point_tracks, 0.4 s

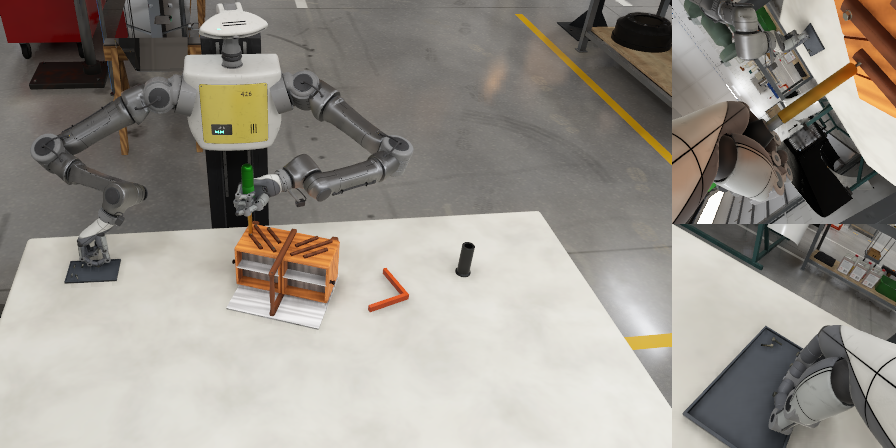R -718 123 1983, 8 89 45, -97 17 -16, 0, tips 19 45 122, 19 57 124, 7 47 74, -11 44 67. L -256 -24 1763, -31 64 -70, 95 15 -28, 0, tips 23 -65 115, 22 -42 71, 6 -40 72, -10 -38 65. Base. Camera 1333, 5 -80 -60
0: (87.7, 228.5, 1.929)
1: (101.1, 263.0, 1.984)
2: (94.3, 264.2, 1.981)
3: (0.019, 0.045, 0.122)
4: (0.019, 0.057, 0.124)
5: (0.007, 0.047, 0.074)
6: (-0.011, 0.044, 0.067)
10: (257.5, 186.9, 1.847)
11: (243.3, 214.5, 1.760)
12: (236.6, 213.4, 1.766)
13: (0.023, -0.065, 0.115)
14: (0.022, -0.042, 0.071)
15: (0.006, -0.040, 0.072)
16: (-0.010, -0.038, 0.065)
base: (0.000, 0.000, 0.000)

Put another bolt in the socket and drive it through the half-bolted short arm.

0: (87.8, 228.8, 1.930)
1: (101.3, 263.3, 1.985)
2: (94.4, 264.6, 1.982)
3: (0.019, 0.048, 0.121)
4: (0.019, 0.056, 0.123)
5: (0.007, 0.048, 0.074)
6: (-0.011, 0.044, 0.066)
10: (258.8, 186.7, 1.848)
11: (244.8, 214.3, 1.761)
12: (238.0, 213.2, 1.767)
13: (0.025, -0.071, 0.110)
14: (0.022, -0.049, 0.061)
15: (0.007, -0.050, 0.064)
16: (-0.010, -0.047, 0.058)
